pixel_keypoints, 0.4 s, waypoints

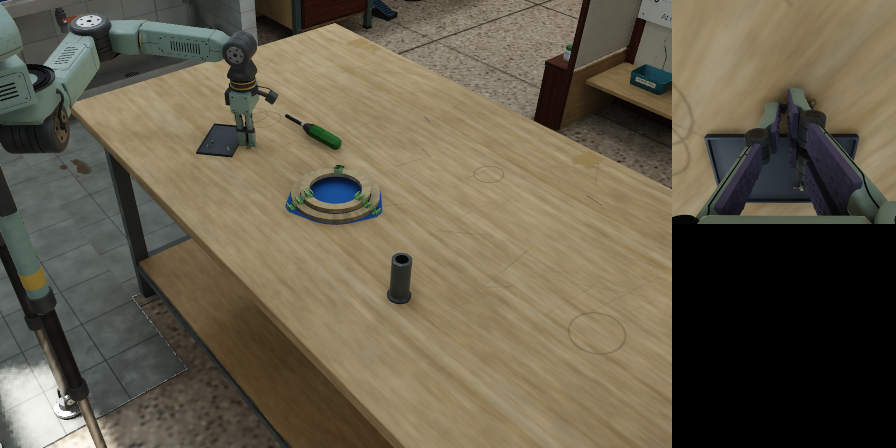R -229 -224 1744, 0 78 62, -18 61 -77, 6. Base. Camera 927, 0 -78 -62

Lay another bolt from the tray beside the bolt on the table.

R408309500415365503410378497
